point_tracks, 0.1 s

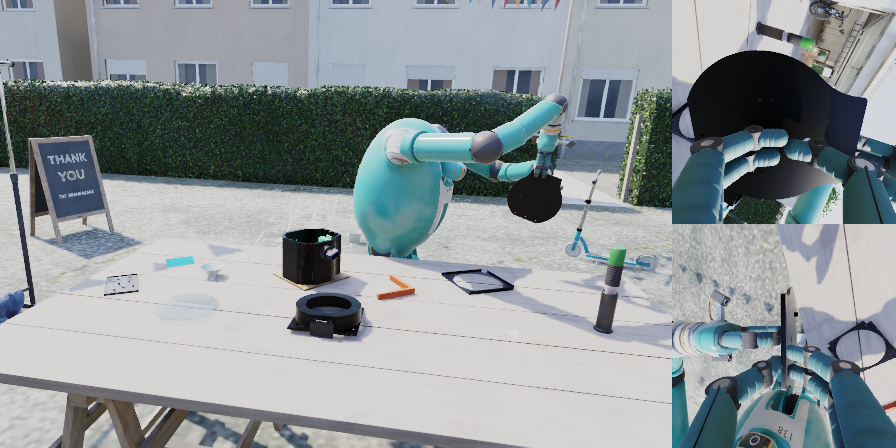R 693 -175 1581, 5 83 56, -40 53 -75, 0, tips 0 -8 143, 12 9 145, -12 9 145. L 701 -107 1618, -41 46 -79, 19 -80 -57, 0, tips 0 9 127, 12 -5 125, -12 -11 129. Base. Camera 587, 3 -97 -26
0: (546.7, 138.4, 1.513)
1: (539.8, 169.9, 1.588)
2: (539.4, 172.6, 1.573)
3: (0.000, -0.008, 0.143)
4: (0.012, 0.009, 0.145)
5: (-0.012, 0.009, 0.145)
10: (539.6, 178.6, 1.712)
11: (538.6, 189.6, 1.612)
12: (536.1, 194.4, 1.624)
13: (0.000, 0.009, 0.127)
14: (0.012, -0.005, 0.125)
15: (-0.012, -0.011, 0.129)
base: (0.000, 0.000, 0.000)

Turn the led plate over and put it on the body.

0: (546.8, 137.6, 1.512)
1: (539.9, 169.2, 1.587)
2: (539.5, 171.9, 1.572)
3: (0.000, 0.009, 0.133)
4: (0.012, -0.004, 0.139)
5: (-0.012, -0.005, 0.139)
10: (539.4, 178.9, 1.712)
11: (538.4, 189.9, 1.612)
12: (535.9, 194.7, 1.623)
13: (0.000, -0.001, 0.121)
14: (0.012, -0.002, 0.125)
15: (-0.012, 0.000, 0.124)
